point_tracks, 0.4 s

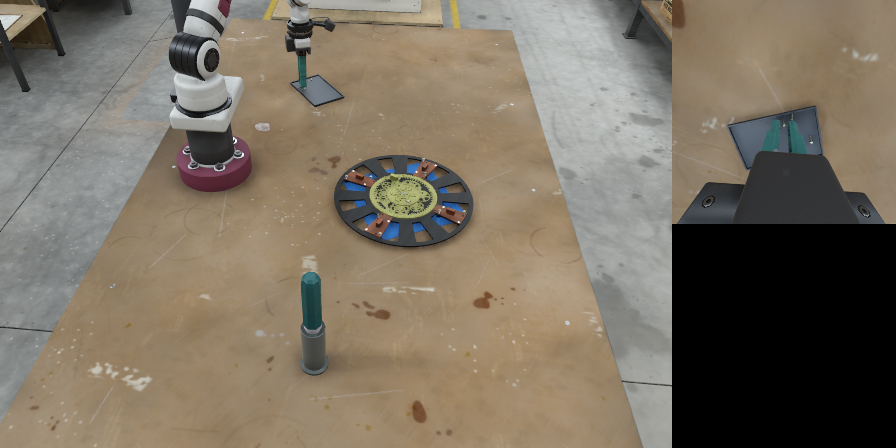R -94 -405 1541, 0 73 69, -21 -67 71, 11. Camera 1563, 0 -72 -69
0: (300.0, 39.7, 1.459)
1: (302.7, 82.9, 1.530)
2: (300.8, 77.6, 1.552)

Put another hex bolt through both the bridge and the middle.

0: (303.7, 43.2, 1.468)
1: (306.2, 86.0, 1.539)
2: (304.3, 80.7, 1.561)
